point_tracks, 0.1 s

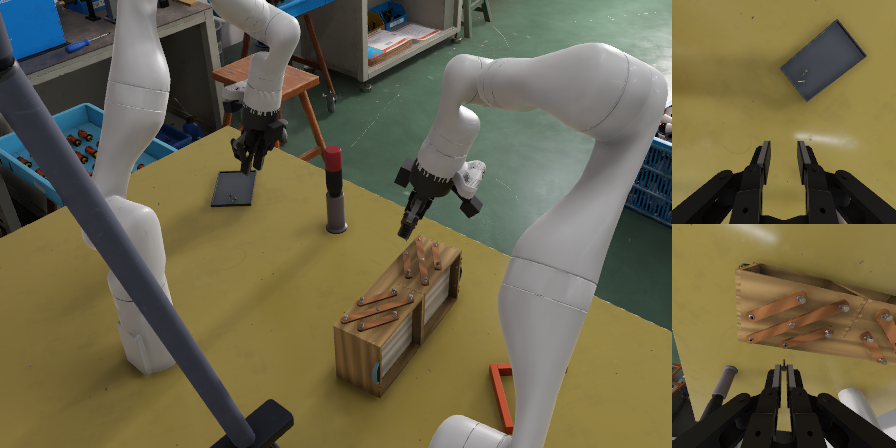R 129 2 1252, -27 69 67, -39 56 -73, 6. L -179 -133 1516, -20 77 61, 62 -38 69, 30. Camera 945, -4 -80 -60
0: (431.7, 174.2, 1.171)
1: (409.7, 220.1, 1.261)
2: (405.2, 228.2, 1.242)
10: (259.2, 112.9, 1.443)
11: (259.7, 157.4, 1.533)
12: (243.6, 164.9, 1.498)

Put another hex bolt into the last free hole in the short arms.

0: (431.7, 174.2, 1.172)
1: (409.5, 220.5, 1.260)
2: (405.4, 227.8, 1.243)
10: (254.9, 114.5, 1.460)
11: (257.5, 160.2, 1.546)
12: (239.0, 165.6, 1.516)
